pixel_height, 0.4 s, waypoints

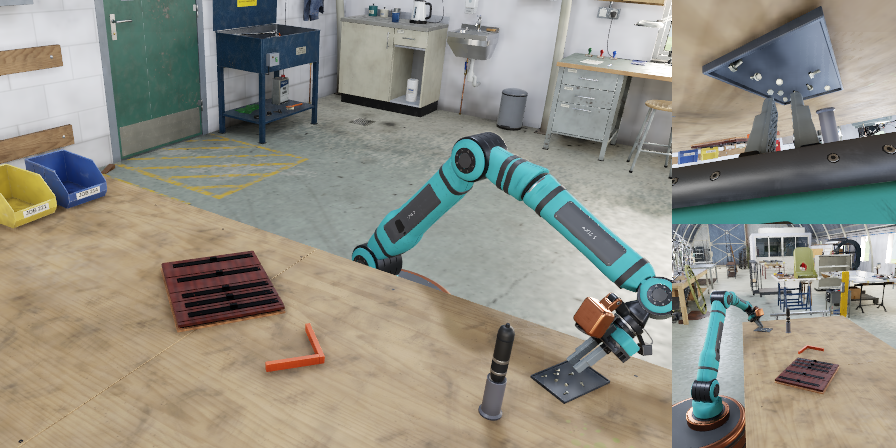R 574 821 1068, -70 70 -15, 23 2 -97, 16. Base. Camera 858, 2 43 90, 100 -5 0

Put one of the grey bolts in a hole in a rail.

R574365026497500499501
